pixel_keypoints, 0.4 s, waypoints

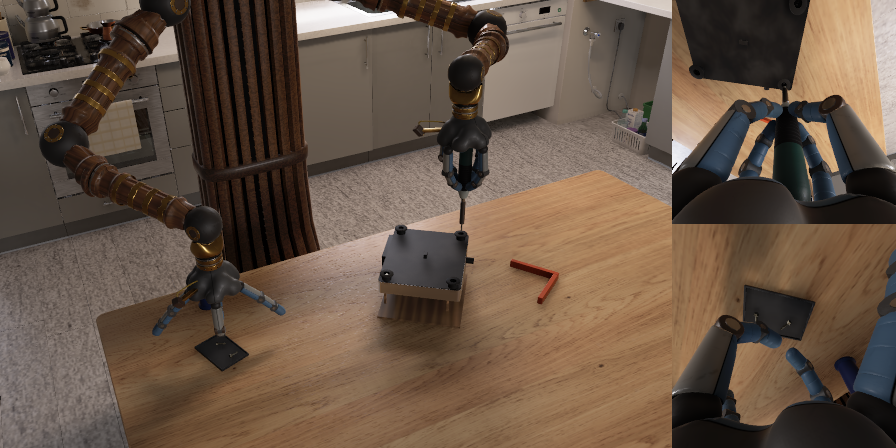R -274 243 1589, 4 86 52, -20 -50 84, 16, tips 0 -18 163, 145 0 157, 0 17 163, -146 0 157. L 318 -106 1670, 8 85 53, -64 -36 67, 24, tips 0 22 178, 17 1 178, 0 -21 177, -28 1 178. Base. Camera 1832, -4 -86 -51

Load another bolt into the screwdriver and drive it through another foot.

R378590500385657502384645498t500501500i500500500m500499500r501500500 L626374502620436499629442505t504478487i475498484m495538472r538500473 B500500500
